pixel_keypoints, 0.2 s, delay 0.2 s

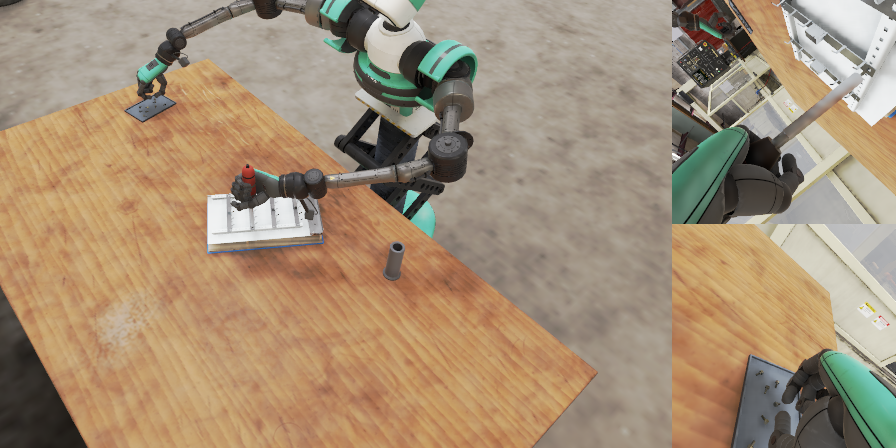R -628 -430 1802, -15 68 72, -81 33 -48, 2, tips 17 35 106, 18 59 108, 6 43 74, -10 41 66, -21 39 59. L -266 -51 1304, -82 47 -33, 56 52 -64, 0, tips 35 -63 103, 20 -37 68, 5 -36 69, -9 -32 64, -22 -30 62. Base. Camera 1115, 6 -67 -74

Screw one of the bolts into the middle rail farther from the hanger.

R314266500320311498315312501t500500500i500500500m500500500r500500500l500500500 L434437502395472502391466502t499498499i501490490m499491488r499490490l500491484 B500500500
